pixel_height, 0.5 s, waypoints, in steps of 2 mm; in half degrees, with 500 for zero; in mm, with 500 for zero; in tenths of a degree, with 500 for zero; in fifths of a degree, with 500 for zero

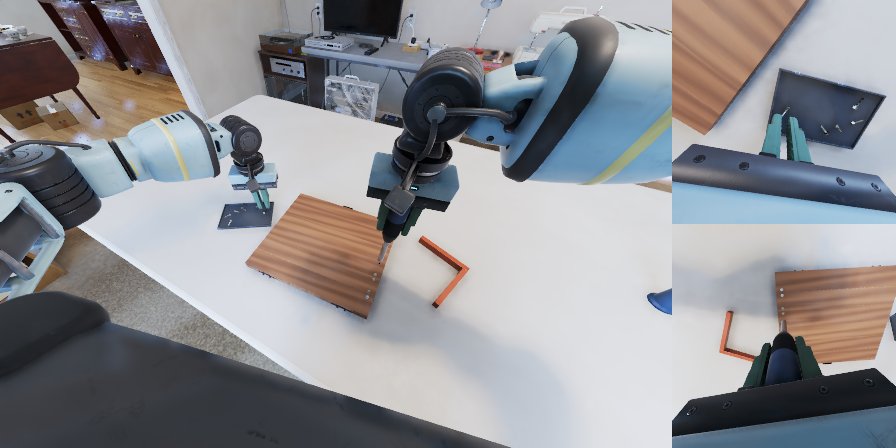R 100 299 248, -4 100 2, -97 -4 24, 32. L -210 462 464, 0 100 0, -100 0 -9, 9. Base. Head 14 50. Camera 1253, 0 77 64, 100 0 0

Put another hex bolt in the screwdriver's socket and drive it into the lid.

R422202493511500545468 L264207387500499500501 B500501500 E500500
